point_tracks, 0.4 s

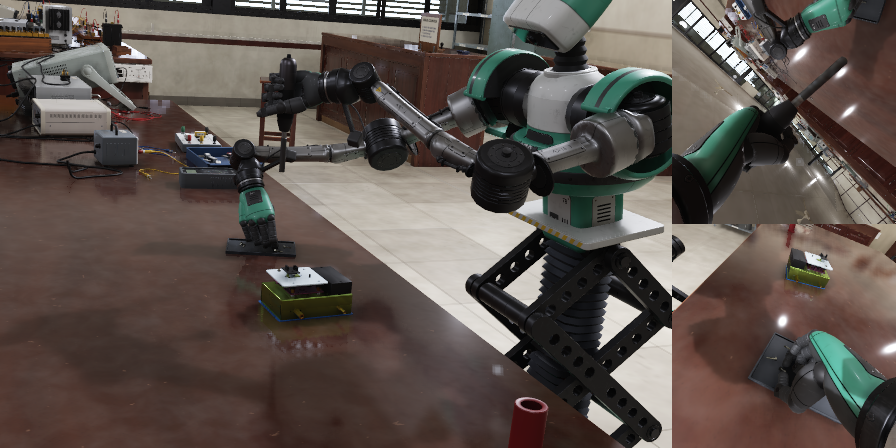R -132 52 1852, 25 91 32, 12 30 -95, 1, tips 17 35 106, 18 59 108, 6 43 74, -10 40 66, -21 39 60. L -156 -230 1615, -96 10 -27, 27 5 -96, 0, tips 35 -63 103, 20 -36 70, 6 -35 70, -9 -30 67, -21 -28 66. Base. Camera 540, 8 -96 -26
0: (258.9, 196.2, 1.814)
1: (274.1, 245.4, 1.862)
2: (274.6, 248.7, 1.842)
3: (0.017, 0.035, 0.106)
4: (0.018, 0.059, 0.108)
5: (0.006, 0.043, 0.074)
6: (-0.010, 0.040, 0.066)
7: (-0.021, 0.039, 0.060)
10: (313.8, 97.8, 1.647)
11: (253.8, 101.3, 1.605)
12: (251.9, 102.2, 1.624)
13: (0.035, -0.063, 0.103)
14: (0.020, -0.036, 0.070)
15: (0.006, -0.035, 0.070)
16: (-0.009, -0.030, 0.067)
17: (-0.021, -0.028, 0.066)
base: (0.000, 0.000, 0.000)

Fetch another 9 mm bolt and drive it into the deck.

0: (258.6, 197.1, 1.811)
1: (273.9, 246.4, 1.860)
2: (274.4, 249.5, 1.841)
3: (0.018, 0.038, 0.104)
4: (0.019, 0.055, 0.106)
5: (0.006, 0.043, 0.071)
6: (-0.010, 0.040, 0.063)
7: (-0.021, 0.039, 0.057)
10: (313.9, 97.1, 1.646)
11: (253.9, 101.1, 1.605)
12: (252.0, 102.0, 1.624)
13: (0.034, -0.065, 0.102)
14: (0.021, -0.044, 0.056)
15: (0.005, -0.045, 0.055)
16: (-0.010, -0.040, 0.050)
17: (-0.023, -0.040, 0.048)
